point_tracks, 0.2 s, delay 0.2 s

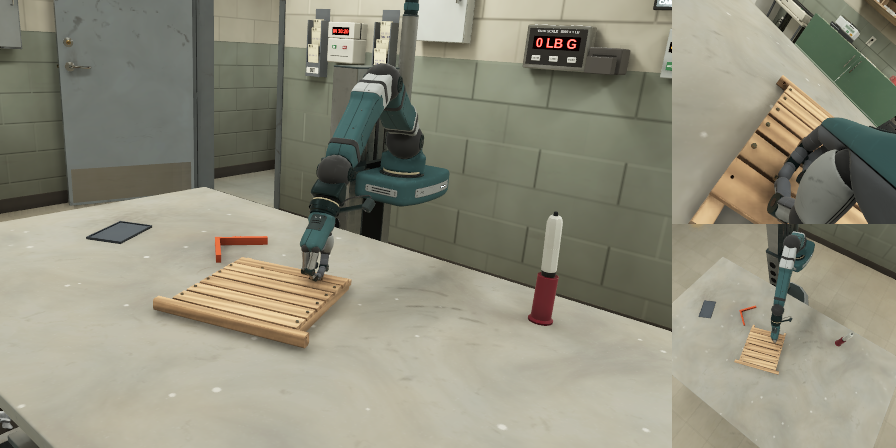R -37 117 1229, 0 96 27, -44 24 -87, 0, tips 17 40 106, 19 53 107, 6 44 70. Base. Camera 501, 6 -95 -29
0: (316.3, 223.7, 1.196)
1: (319.2, 277.6, 1.238)
2: (314.7, 280.7, 1.220)
3: (0.017, 0.040, 0.106)
4: (0.019, 0.053, 0.107)
5: (0.006, 0.044, 0.070)
base: (0.000, 0.000, 0.000)

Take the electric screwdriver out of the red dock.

0: (316.4, 223.5, 1.196)
1: (319.5, 277.2, 1.239)
2: (314.4, 280.8, 1.219)
3: (0.017, 0.035, 0.106)
4: (0.018, 0.060, 0.107)
5: (0.006, 0.044, 0.072)
